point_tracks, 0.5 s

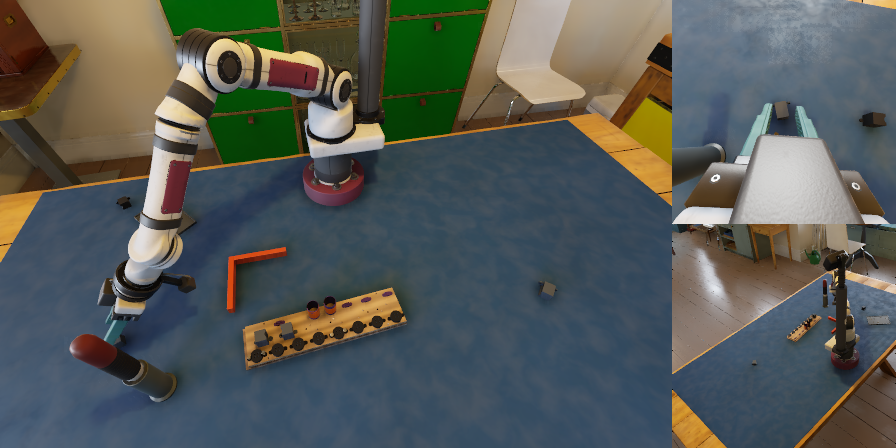R -421 198 582, -60 67 44, -32 -70 64, 34. Camera 614, -3 -64 -77
0: (130.1, 291.8, 0.530)
1: (107.9, 342.3, 0.565)
2: (112.1, 315.9, 0.600)

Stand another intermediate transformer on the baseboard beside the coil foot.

0: (145.2, 285.1, 0.558)
1: (115.4, 340.3, 0.573)
2: (112.3, 316.4, 0.603)
